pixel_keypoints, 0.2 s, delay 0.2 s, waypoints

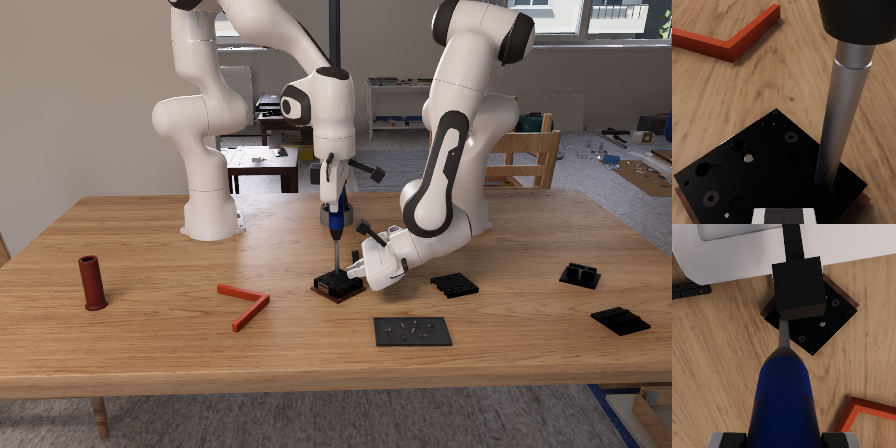R 0 -50 1223, 2 91 41, -14 41 -90, 35. L 38 110 1272, -91 39 13, -2 -38 93, 0. Camera 631, 0 -92 -38

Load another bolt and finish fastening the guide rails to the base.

R498383499499459486498464511 L563541501515568501516573501
